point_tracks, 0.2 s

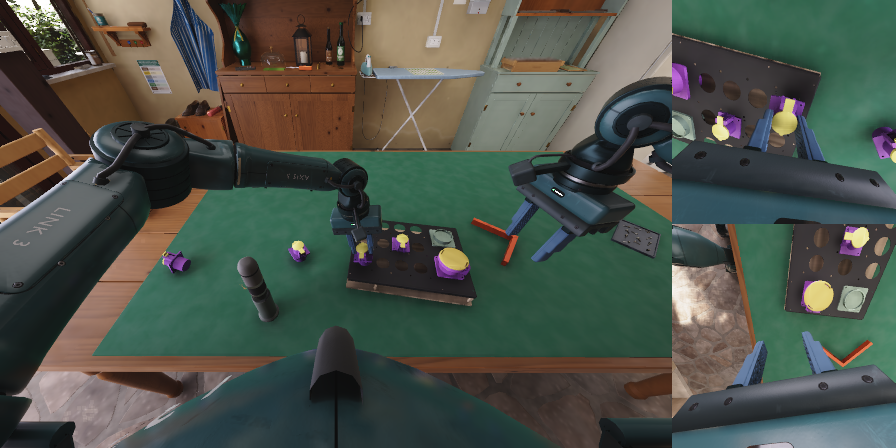R 332 30 388, 0 72 69, -18 -68 71, 50. L 68 62 571, 21 73 65, -96 5 26, 31. Base. Head 0 44. Camera 533, 0 -72 -70
0: (578.8, 181.3, 0.305)
1: (543.7, 256.3, 0.363)
2: (511.7, 226.3, 0.413)
10: (354.0, 211.2, 0.494)
11: (351.7, 247.3, 0.578)
12: (371.6, 246.9, 0.565)
base: (0.000, 0.000, 0.000)
head: (0.001, 0.769)

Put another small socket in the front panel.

0: (578.7, 181.2, 0.305)
1: (543.6, 256.2, 0.363)
2: (511.6, 226.3, 0.413)
10: (359.7, 211.8, 0.492)
11: (358.3, 247.5, 0.575)
12: (366.2, 247.8, 0.570)
